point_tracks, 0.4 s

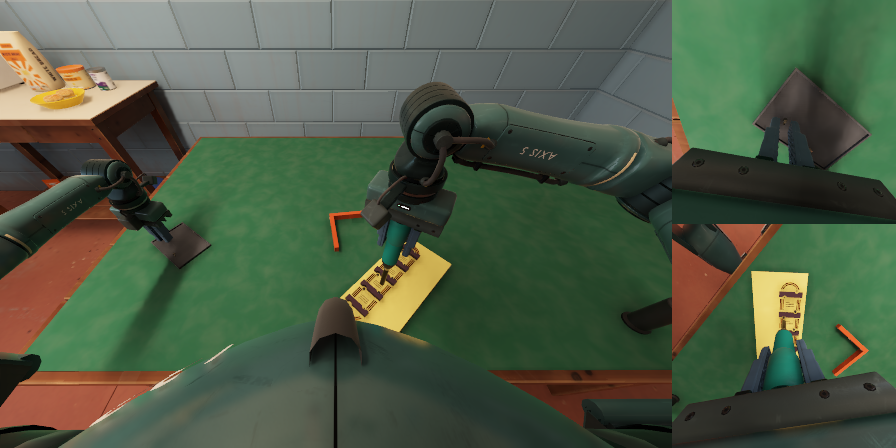R 102 33 389, 0 67 74, -86 -37 34, 35. L -485 36 629, 0 68 73, 98 13 -12, 13. Base. Head 0 48. Camera 516, 0 -67 -74
0: (411.1, 187.7, 0.300)
1: (409.2, 248.6, 0.380)
2: (379.2, 236.0, 0.398)
10: (134.6, 204.1, 0.541)
11: (167.8, 236.5, 0.627)
12: (157.2, 234.9, 0.631)
base: (0.000, 0.000, 0.000)
head: (-0.001, 0.836)

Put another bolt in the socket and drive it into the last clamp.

0: (411.1, 187.3, 0.299)
1: (399.7, 244.3, 0.385)
2: (388.2, 239.5, 0.392)
10: (131.2, 206.7, 0.535)
11: (164.5, 239.0, 0.621)
12: (155.4, 237.6, 0.625)
head: (-0.004, 0.835)
